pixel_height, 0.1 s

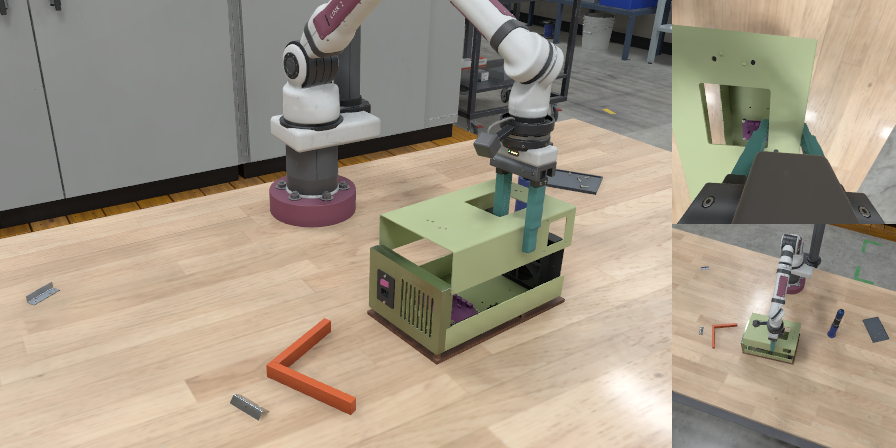R 249 446 870, 1 100 -3, 58 -3 -82, 42. Camera 583, 0 44 90, 100 0 0

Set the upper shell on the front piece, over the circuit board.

R512239131503500502490
